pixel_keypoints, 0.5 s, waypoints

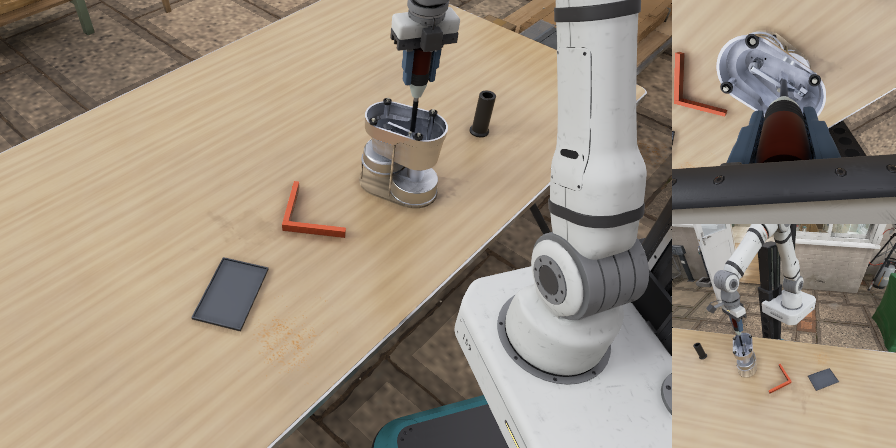R 157 -279 1114, 0 68 74, 97 -18 16, 37. Base. Camera 1679, 1 -67 -74

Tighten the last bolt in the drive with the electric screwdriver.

R589191502576281504587279499 B500500501
